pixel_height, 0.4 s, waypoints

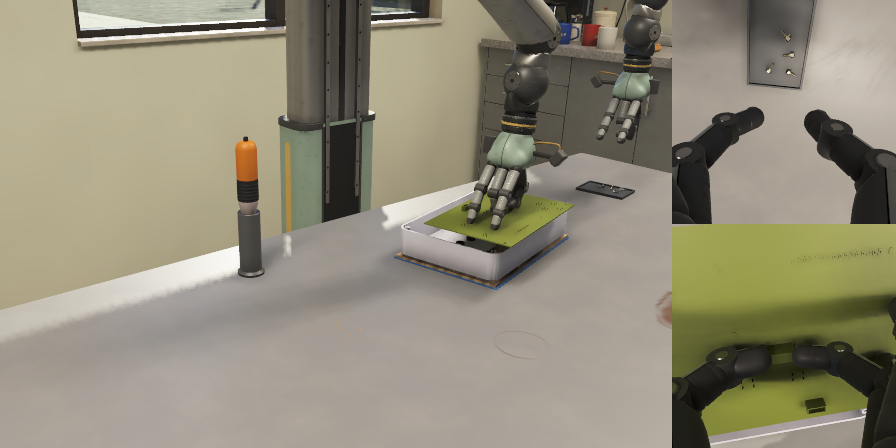R 305 420 1174, -9 99 -10, -63 -13 -76, 13, tips 0 -17 129, 23 78 145, 0 13 130, -23 78 145. L 680 372 1585, 0 100 0, 66 0 75, 29, tips 0 24 145, 23 -103 129, 0 -22 146, -23 -102 129. Base. Camera 514, 0 35 94, 100 -1 0

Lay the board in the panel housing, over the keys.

R491205089500500500487t500506496i500500500m500491496r500500500 L625134142500500500501t500500500i500501500m500500500r500500500 B500500500
